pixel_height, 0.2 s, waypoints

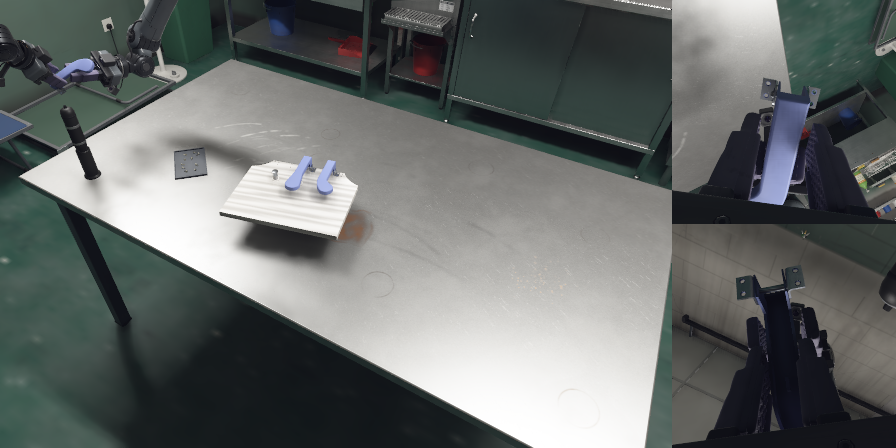R -739 626 1302, -64 -21 -74, 57 52 -64, 24. L -771 624 1272, 10 73 67, -56 -52 64, 37. Base. Camera 900, 1 68 74, 100 -1 0

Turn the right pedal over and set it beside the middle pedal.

R071072274500500500476 L057077270500500500500
